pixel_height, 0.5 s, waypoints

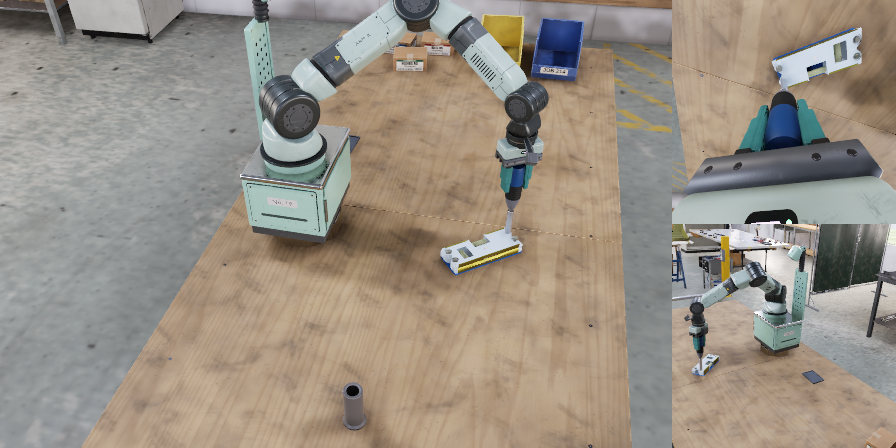R 377 1000 1303, 0 100 0, -97 0 -24, 38. Camera 1183, -3 65 76, 100 5 0

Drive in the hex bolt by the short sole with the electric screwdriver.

R513184178501500500462
